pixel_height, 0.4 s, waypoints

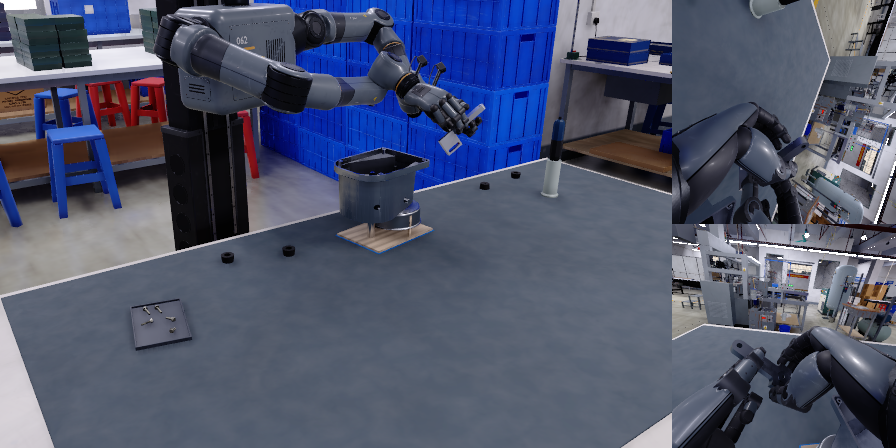R 288 360 1468, 60 80 0, 33 -25 -91, 33, tips 17 22 123, 26 71 124, 6 71 124, -14 43 56. L 326 341 1499, 29 -22 -93, -58 -81 1, 28, tips 16 -25 123, 26 -69 124, 6 -69 124, -13 -40 66. Base. Camera 613, 0 39 92, 100 0 0

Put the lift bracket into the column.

R456124264499495506485t505540484i498478493m500479492r500500501 L463114266499499501514t500509500i501491500m500491500r500500500 B500500500
